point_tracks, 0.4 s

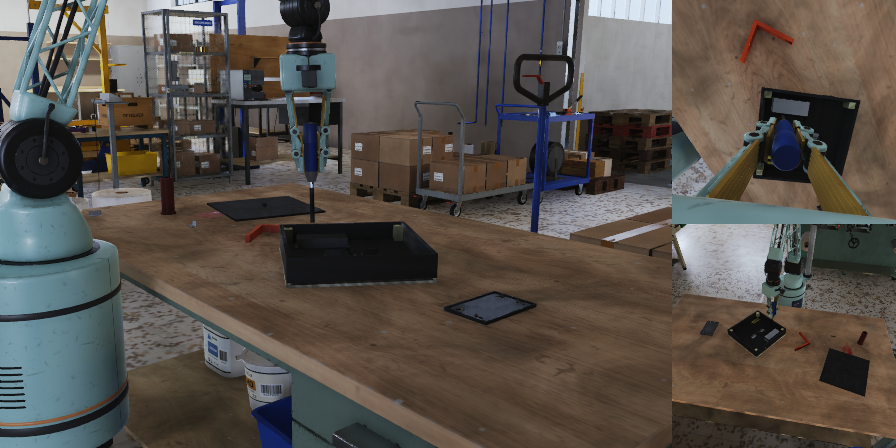R -58 -143 1529, 3 97 23, 99 -6 11, 31. Base. Camera 419, 0 -98 -22
0: (307.7, 107.9, 1.502)
1: (298.8, 161.4, 1.526)
2: (320.9, 160.3, 1.532)
base: (0.000, 0.000, 0.000)

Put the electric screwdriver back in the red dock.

0: (280.2, 103.4, 1.572)
1: (277.7, 154.1, 1.600)
2: (286.0, 153.9, 1.602)
